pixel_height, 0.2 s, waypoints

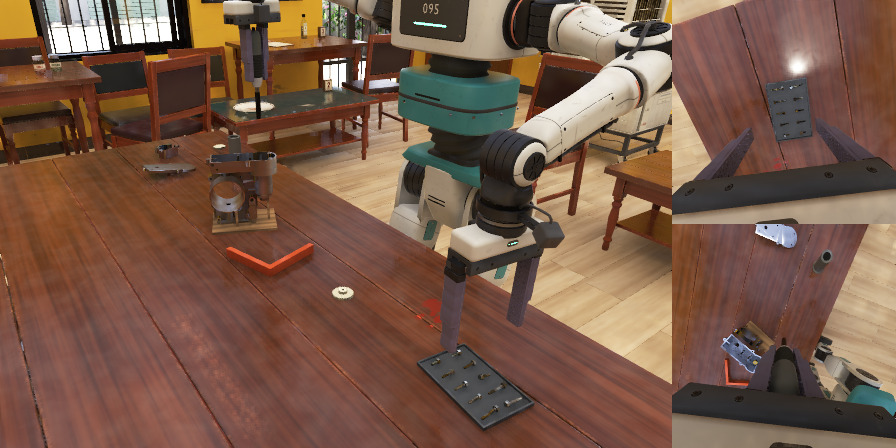R -191 230 1273, 0 100 0, 70 0 72, 30. L 215 464 603, 0 100 1, -88 0 -47, 115. Base. Camera 553, 0 44 90, 100 -1 0

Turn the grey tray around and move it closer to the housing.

R255074325500500500470 L480327089 B500500500
